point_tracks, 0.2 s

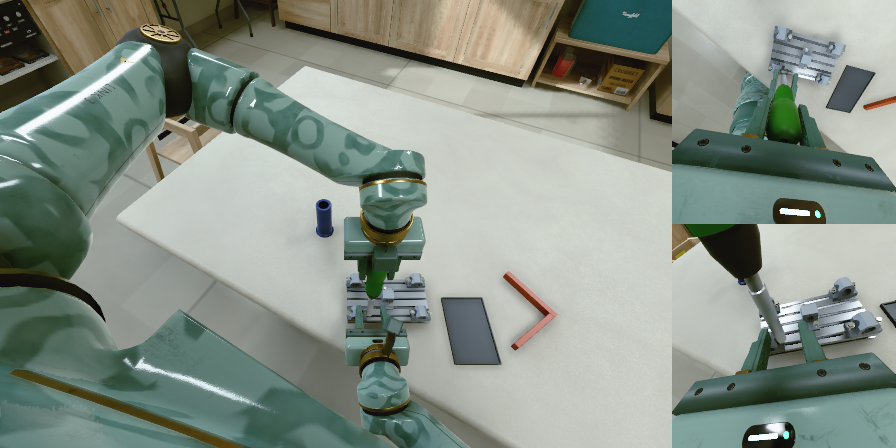R 73 184 690, 0 -42 91, 100 0 0, 39. L 68 80 555, 1 62 79, 100 0 -1, 36. Base. Camera 719, 0 -61 -79
0: (376.9, 356.4, 0.581)
1: (356.0, 311.4, 0.690)
2: (384.3, 311.4, 0.690)
10: (383.2, 227.5, 0.460)
11: (392.2, 270.7, 0.555)
12: (358.8, 270.8, 0.555)
base: (0.000, 0.000, 0.000)

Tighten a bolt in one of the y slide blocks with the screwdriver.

0: (377.0, 356.8, 0.582)
1: (356.3, 312.2, 0.692)
2: (384.5, 312.2, 0.692)
10: (383.2, 227.0, 0.460)
11: (389.4, 270.4, 0.554)
12: (361.9, 270.5, 0.554)
